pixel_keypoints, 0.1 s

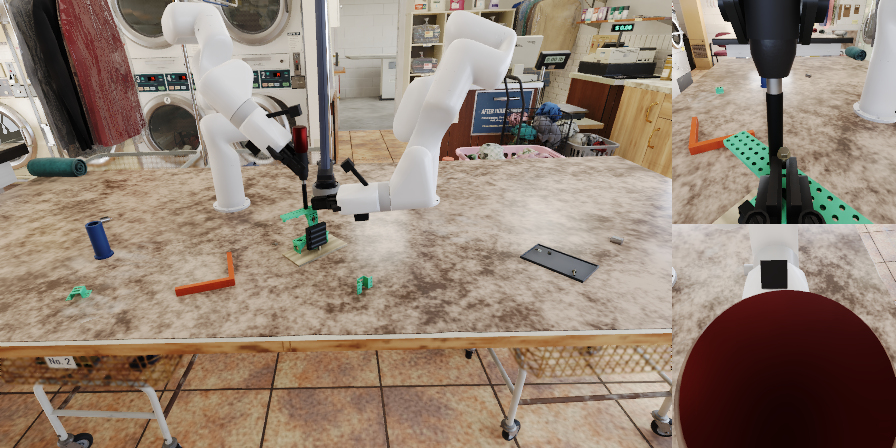R -97 -152 930, 72 66 21, -15 44 -89, 30. L -38 -55 977, -98 8 17, 12 -45 89, 3. Camera 525, -3 -89 -45

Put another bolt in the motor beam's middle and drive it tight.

R423356502461406488459410517 L531462503486468500485471507
